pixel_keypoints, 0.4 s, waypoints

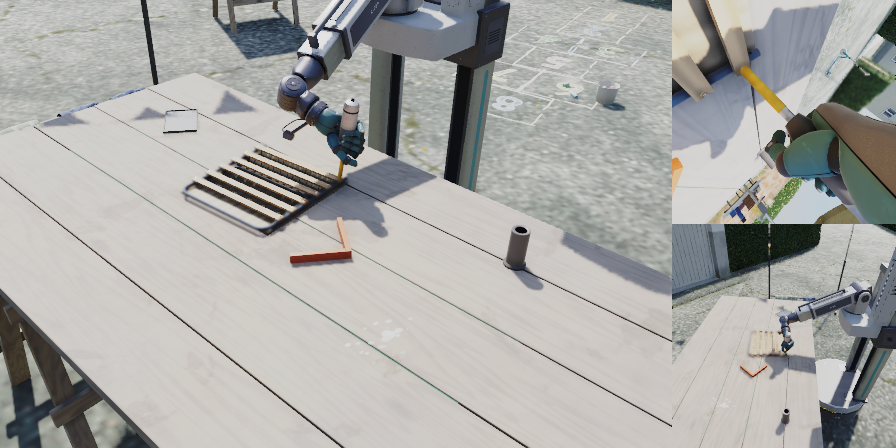R 45 -152 1543, 34 72 -61, 82 9 57, 0, tips 37 65 102, 19 32 74, 6 29 74, -8 26 69, -21 27 69. Base. Camera 853, 1 -83 -56

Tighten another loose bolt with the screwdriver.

R512354487523411498528414500t497505497i500499489m500500497r500503483l503501483 B500500500
